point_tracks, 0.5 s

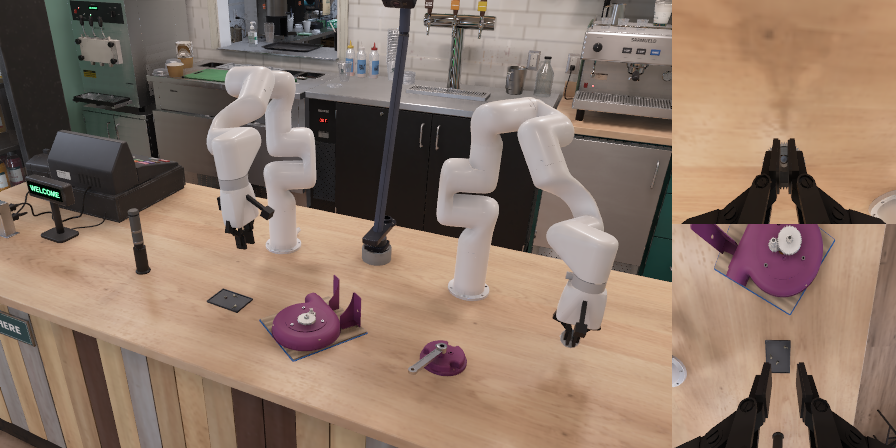R -248 37 1539, 11 91 39, -47 39 -79, 26. L 589 278 1413, -5 89 46, -93 -21 30, 7. Camera 962, 0 -90 -44
0: (235.6, 195.5, 1.492)
1: (248.6, 233.3, 1.557)
2: (238.3, 240.3, 1.520)
10: (583.5, 294.6, 1.358)
11: (565.6, 333.0, 1.417)
12: (577.1, 335.9, 1.409)

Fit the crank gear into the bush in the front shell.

0: (251.2, 194.3, 1.463)
1: (268.5, 233.1, 1.520)
2: (263.4, 239.7, 1.478)
10: (555.5, 286.6, 1.346)
11: (528.9, 321.4, 1.409)
12: (536.6, 323.6, 1.410)
